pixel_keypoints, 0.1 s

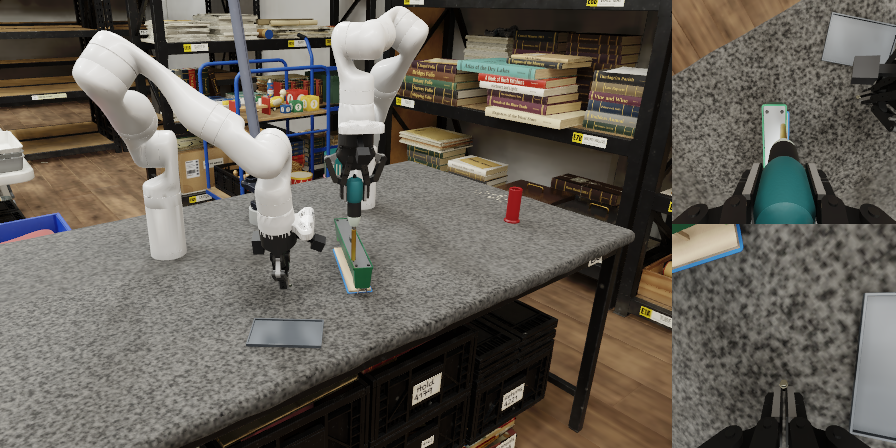R -114 119 1202, 3 80 60, -1 60 -80, 2. L 40 -73 1205, -1 93 37, -99 5 -14, 36. Camera 628, 1 -93 -37

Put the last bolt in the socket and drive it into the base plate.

R429507522443559526444566532 L519370502507452502528451501
